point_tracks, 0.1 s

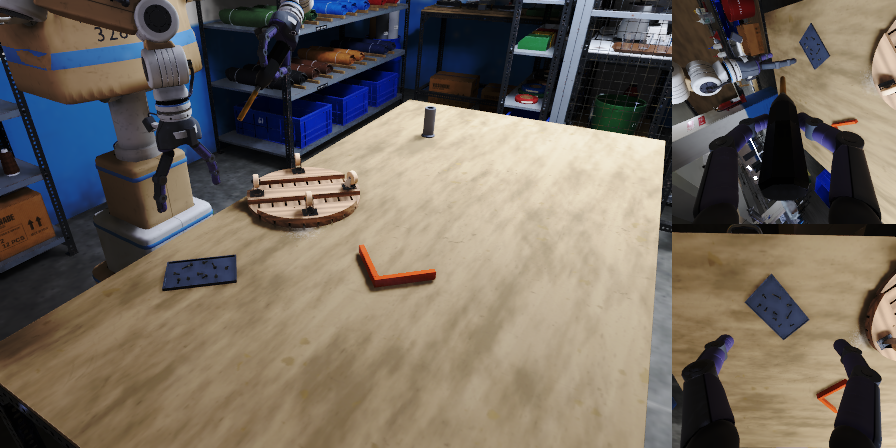R -285 -65 925, 2 86 50, 55 -43 71, 120, tips 0 -68 146, 0 68 147. L -145 -339 1033, -23 89 -40, 38 46 80, 26, tips 0 21 145, 0 -22 145. Base. Camera 606, 0 -86 -51
0: (177.4, 130.7, 0.865)
1: (160.0, 204.1, 0.875)
2: (215.3, 176.8, 0.975)
3: (0.000, -0.068, 0.146)
4: (0.000, 0.068, 0.147)
10: (284.1, 28.2, 1.081)
11: (273.9, 75.3, 1.051)
12: (263.6, 60.2, 1.015)
13: (0.000, 0.021, 0.145)
14: (0.000, -0.022, 0.145)
base: (0.000, 0.000, 0.000)

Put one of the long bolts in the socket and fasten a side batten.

0: (177.2, 131.0, 0.865)
1: (159.9, 204.4, 0.875)
2: (215.1, 177.1, 0.975)
10: (283.9, 28.0, 1.080)
11: (272.1, 72.7, 1.044)
12: (265.1, 62.4, 1.020)
13: (0.000, -0.010, 0.129)
14: (0.000, 0.024, 0.118)
base: (0.006, -0.024, 0.026)
